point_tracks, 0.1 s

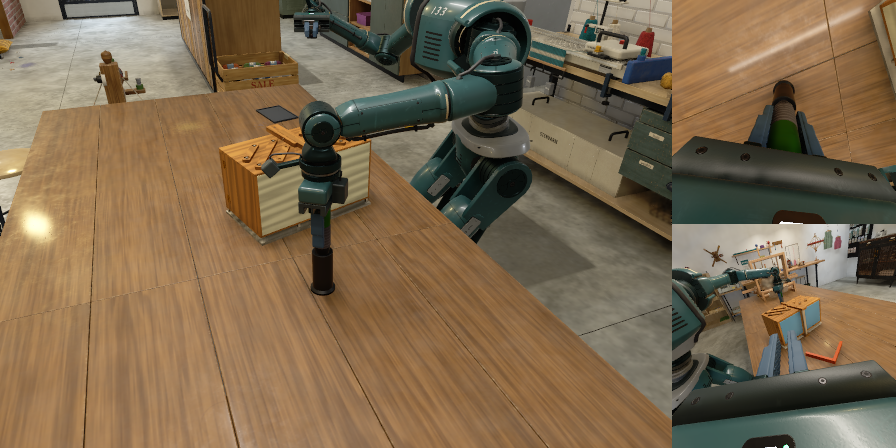R -75 -572 1476, 1 63 -77, -100 0 -1, 11. L -26 19 892, 0 85 53, 24 -51 82, 31. Base. Camera 1373, 0 -85 -53
0: (311.0, 19.0, 1.569)
1: (315.2, 31.6, 1.477)
2: (304.7, 31.6, 1.476)
10: (319.5, 173.9, 0.828)
11: (324.0, 226.4, 0.913)
12: (316.6, 241.5, 0.871)
base: (0.000, 0.000, 0.000)

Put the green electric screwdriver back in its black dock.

10: (319.7, 173.9, 0.828)
11: (325.2, 224.0, 0.920)
12: (315.3, 244.2, 0.863)
